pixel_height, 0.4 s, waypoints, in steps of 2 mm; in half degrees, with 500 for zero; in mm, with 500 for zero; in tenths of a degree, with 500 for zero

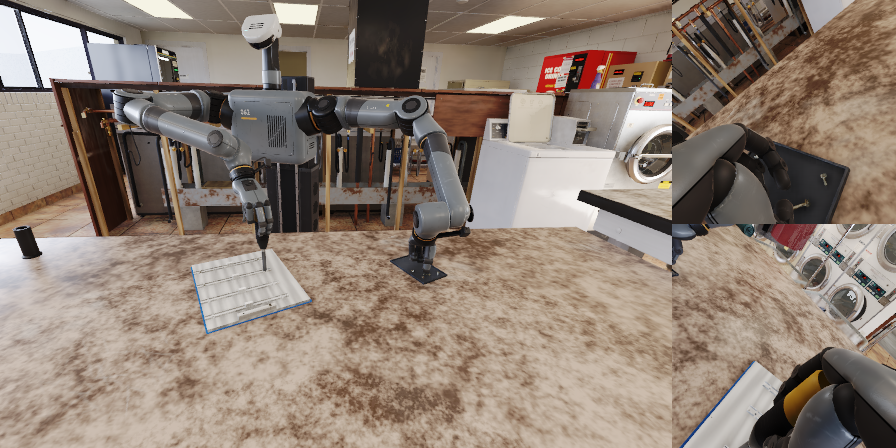R -196 339 781, 4 100 -1, 52 -3 -85, 27, tips 17 27 123, 26 70 124, 6 70 124, -14 42 56. L 270 464 791, 7 100 -5, -5 -5 -100, 1, tips 18 -34 108, 25 -59 109, 6 -43 75, -13 -40 67. Base. Camera 1245, 1 38 92, 100 -2 0

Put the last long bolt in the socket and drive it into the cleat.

R260220463500500500485t505533487i500483495m499483493r500500500 L425272384500499500500t500500500i500500500m500500500r500500500
